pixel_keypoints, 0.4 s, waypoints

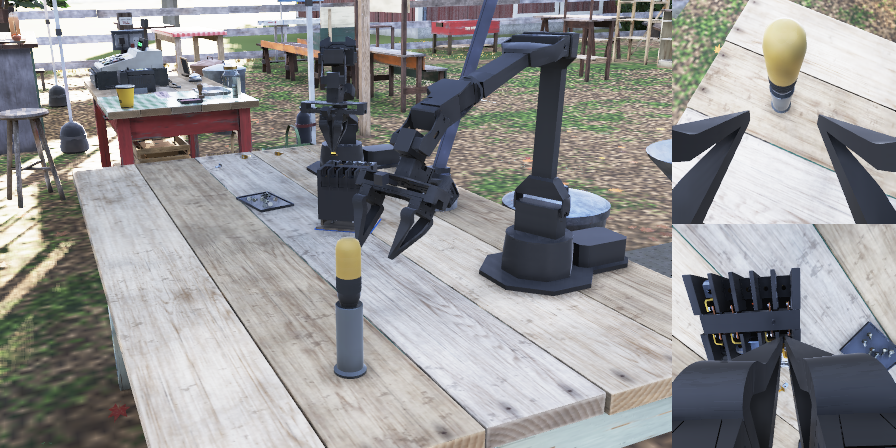R -6 -180 1637, 0 97 26, -96 -8 27, 2. L 61 32 1013, -37 93 -7, -69 -22 69, 62. Camera 525, -2 -95 -31

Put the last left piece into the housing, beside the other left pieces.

R497310502500389502493388501 L571417500
